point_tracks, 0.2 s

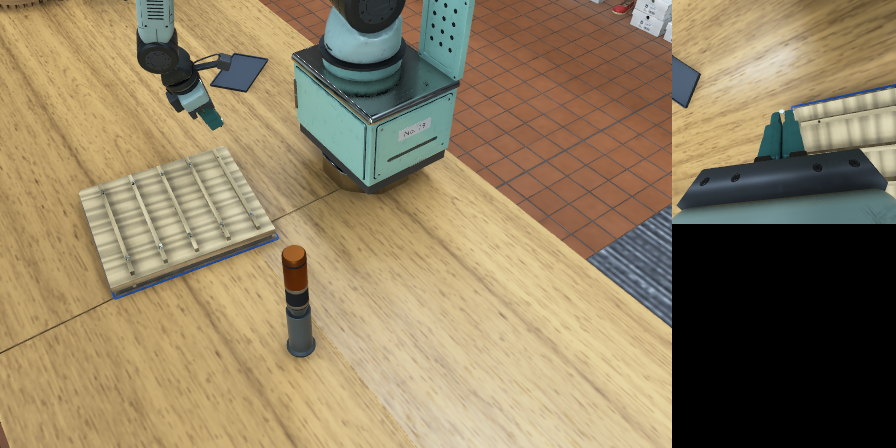R -252 -214 1328, 29 45 84, 41 74 -54, 6. Camera 912, -1 -69 -73
0: (184.8, 82.3, 1.226)
1: (210.9, 115.3, 1.335)
2: (214.8, 123.5, 1.321)

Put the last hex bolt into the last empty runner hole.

0: (172.5, 99.8, 1.209)
1: (207.1, 131.5, 1.311)
2: (210.4, 137.3, 1.300)
